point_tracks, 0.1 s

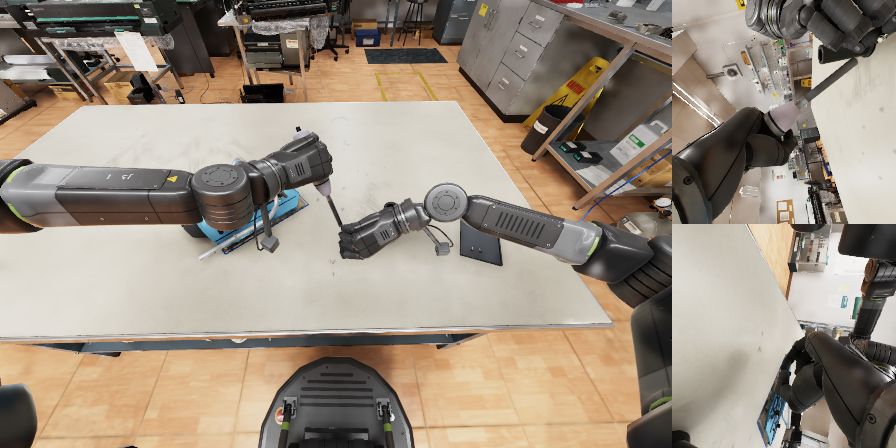R 19 36 518, -60 -1 80, -63 62 -47, 0, tips 18 40 106, 19 52 108, 6 44 64, -10 42 57, -22 41 52. L -41 -138 472, 3 -49 87, -97 18 14, 0, tips 36 -63 103, 20 -36 71, 5 -34 70, -9 -31 65, -22 -29 64. Base. Camera 1259, 0 -59 -80
0: (383.8, 242.9, 0.422)
1: (346.0, 235.7, 0.522)
2: (340.7, 241.3, 0.513)
3: (0.018, 0.040, 0.106)
4: (0.019, 0.052, 0.108)
5: (0.006, 0.044, 0.064)
6: (-0.010, 0.042, 0.057)
7: (-0.022, 0.041, 0.052)
10: (307.5, 174.7, 0.367)
11: (310.8, 158.8, 0.474)
12: (319.9, 156.7, 0.471)
13: (0.036, -0.063, 0.103)
14: (0.020, -0.036, 0.071)
15: (0.005, -0.034, 0.070)
16: (-0.009, -0.031, 0.065)
17: (-0.022, -0.029, 0.064)
base: (0.000, 0.000, 0.000)

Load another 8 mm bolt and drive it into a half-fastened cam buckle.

0: (384.9, 244.6, 0.423)
1: (346.0, 235.2, 0.521)
2: (340.7, 241.0, 0.512)
3: (0.018, 0.043, 0.104)
4: (0.020, 0.049, 0.106)
5: (0.006, 0.044, 0.065)
7: (-0.021, 0.041, 0.052)
10: (312.2, 184.3, 0.374)
11: (315.1, 166.6, 0.480)
12: (324.1, 164.6, 0.477)
13: (0.034, -0.065, 0.102)
14: (0.022, -0.046, 0.056)
15: (0.005, -0.045, 0.057)
16: (-0.010, -0.043, 0.053)
17: (-0.022, -0.040, 0.046)
